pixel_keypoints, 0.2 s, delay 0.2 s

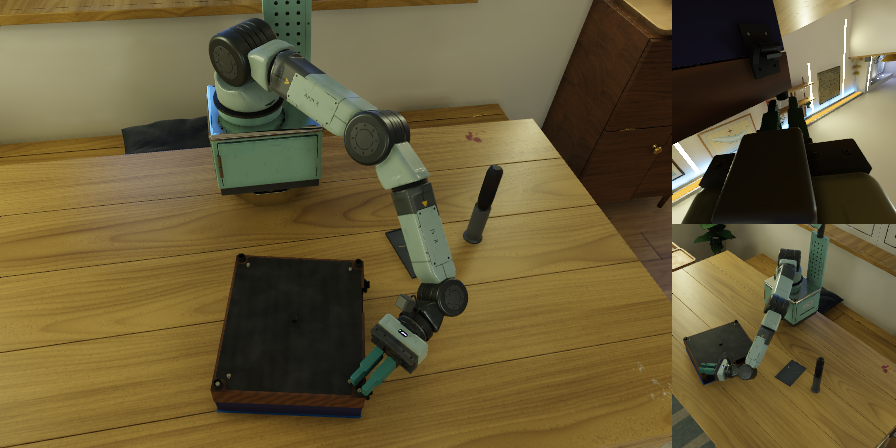R 46 274 922, -69 61 -38, 72 53 -46, 15. Camera 973, 5 -68 -73

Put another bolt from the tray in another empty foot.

R575644484522707490540730487
